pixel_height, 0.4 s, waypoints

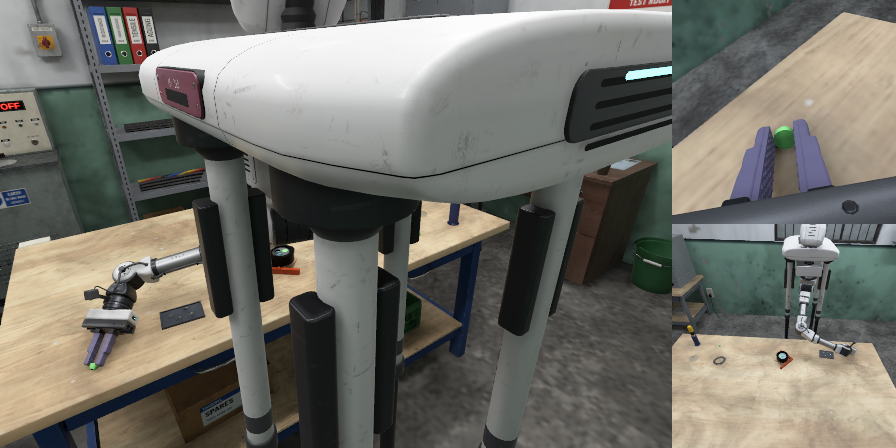R -588 660 683, -7 50 -87, -100 0 7, 18. Base. Camera 678, -1 42 91, 100 2 0

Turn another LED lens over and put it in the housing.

R091352041500500500483 B500500500
